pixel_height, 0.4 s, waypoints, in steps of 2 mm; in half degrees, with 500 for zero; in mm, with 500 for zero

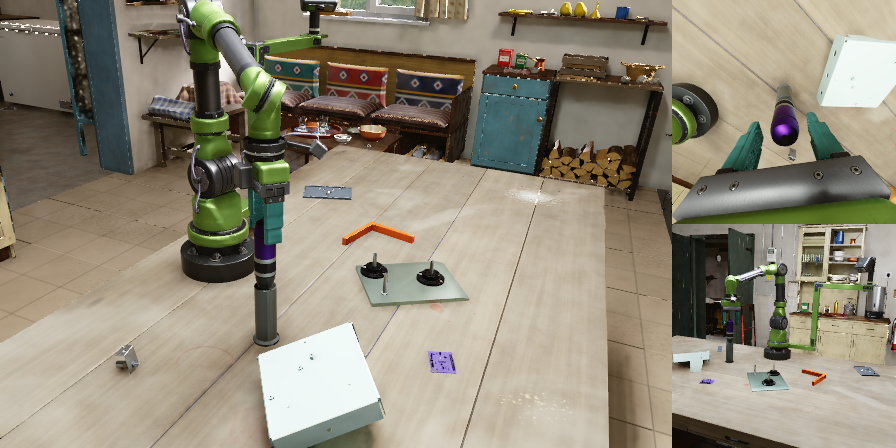R -103 379 819, 0 100 -1, 45 -1 -90, 62. Camera 1361, 2 41 91, 100 -4 0

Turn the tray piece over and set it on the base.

R265207509500500500500
